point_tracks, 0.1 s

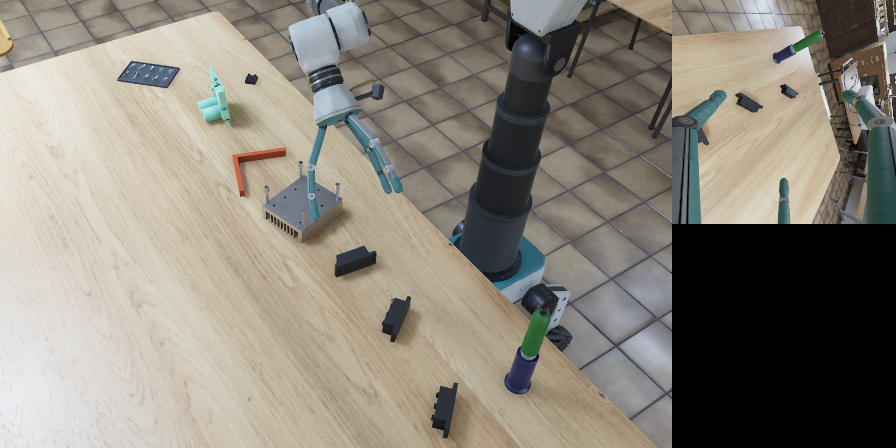R 55 -48 1257, 33 94 4, -45 20 -87, 175, tips 0 -96 200, 83 48 200, -83 48 200. Base. Camera 1141, 1 -69 -72
0: (343.3, 132.1, 1.252)
1: (386.7, 187.5, 1.342)
2: (341.5, 205.4, 1.172)
3: (0.000, -0.096, 0.200)
4: (0.083, 0.048, 0.200)
5: (-0.083, 0.048, 0.200)
base: (0.000, 0.000, 0.000)

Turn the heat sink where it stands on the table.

0: (351.3, 125.1, 1.243)
1: (376.7, 173.7, 1.367)
2: (364.5, 204.8, 1.185)
